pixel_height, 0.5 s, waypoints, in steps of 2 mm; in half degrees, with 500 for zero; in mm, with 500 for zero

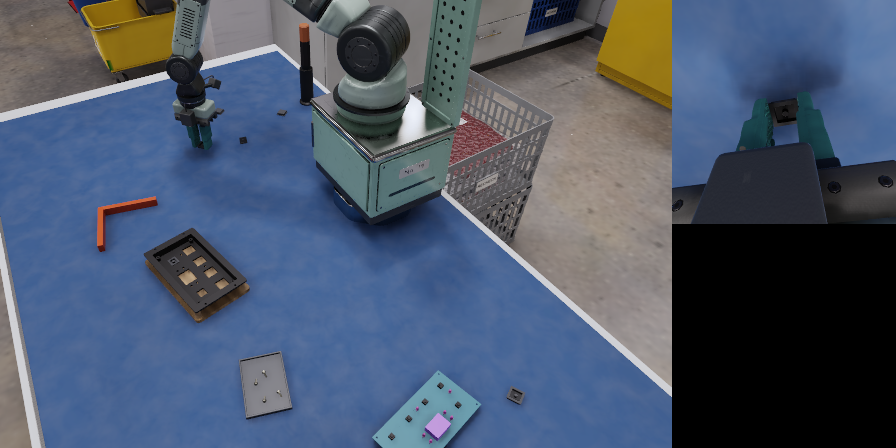R -358 809 1167, 0 100 0, -95 0 32, 25. Camera 1602, 0 69 72, 100 0 0

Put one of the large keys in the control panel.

R190170419500529500495
